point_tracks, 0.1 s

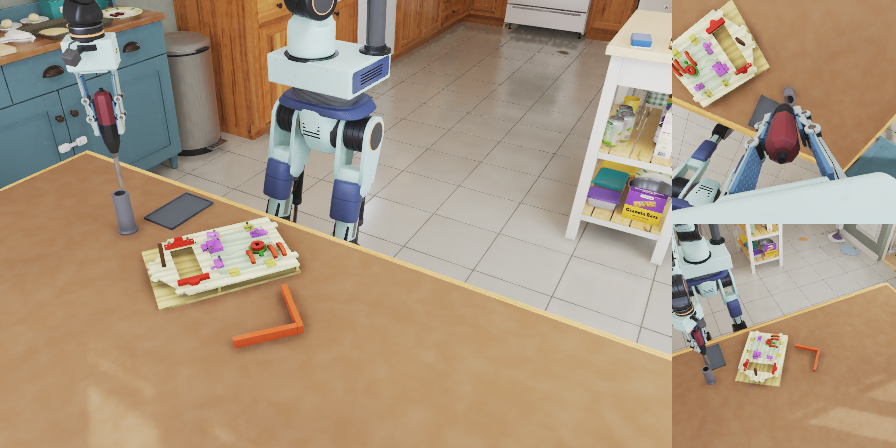R -483 -213 1241, 0 84 55, -98 10 -15, 34. Base. Camera 773, 0 -84 -54
0: (94.4, 67.0, 1.175)
1: (120.6, 121.6, 1.245)
2: (94.0, 123.6, 1.237)
base: (0.000, 0.000, 0.000)

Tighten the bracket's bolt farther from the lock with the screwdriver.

0: (103.5, 76.0, 1.156)
1: (121.6, 131.8, 1.223)
2: (111.8, 132.3, 1.221)
